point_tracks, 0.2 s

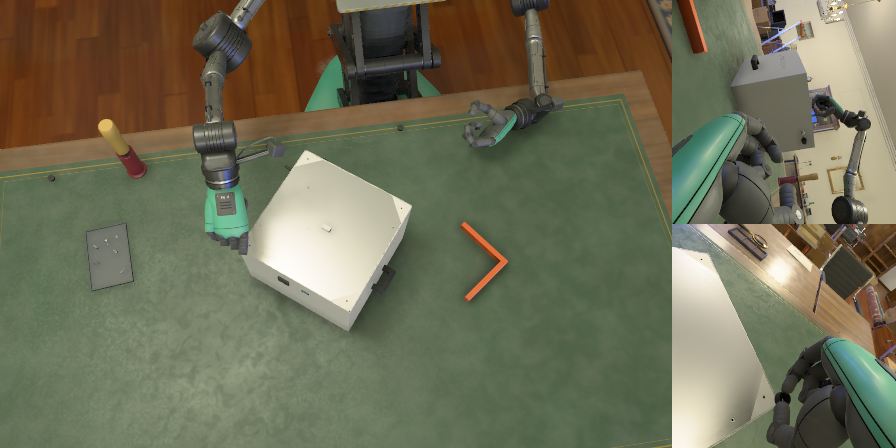R -179 24 1141, 0 40 91, 11 91 -40, 3, tips 18 33 106, 18 58 108, 7 44 68, -10 41 61, -21 40 55. L 293 -240 1344, -89 -31 -33, 28 -95 13, 12, tips 17 -28 106, 17 -67 108, 7 -43 74, -10 -40 66, -21 -39 60. Base. Camera 1296, 0 -36 -93
0: (232.5, 209.1, 1.031)
1: (241.9, 230.1, 1.145)
2: (242.5, 241.2, 1.136)
3: (0.018, 0.033, 0.106)
4: (0.018, 0.058, 0.108)
5: (0.007, 0.044, 0.068)
6: (-0.010, 0.041, 0.061)
7: (-0.021, 0.040, 0.055)
10: (506.1, 136.2, 1.384)
11: (466.0, 110.8, 1.346)
12: (462.4, 124.1, 1.342)
13: (0.017, -0.028, 0.106)
14: (0.017, -0.067, 0.108)
15: (0.007, -0.043, 0.074)
16: (-0.010, -0.040, 0.066)
17: (-0.021, -0.039, 0.060)
base: (0.000, 0.000, 0.000)

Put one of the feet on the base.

0: (224.0, 220.9, 1.037)
1: (234.8, 237.9, 1.153)
2: (235.8, 248.2, 1.146)
3: (0.017, 0.034, 0.106)
4: (0.019, 0.055, 0.106)
10: (506.3, 136.2, 1.384)
11: (466.1, 110.8, 1.346)
12: (462.5, 124.0, 1.342)
13: (0.017, -0.028, 0.107)
16: (-0.010, -0.040, 0.065)
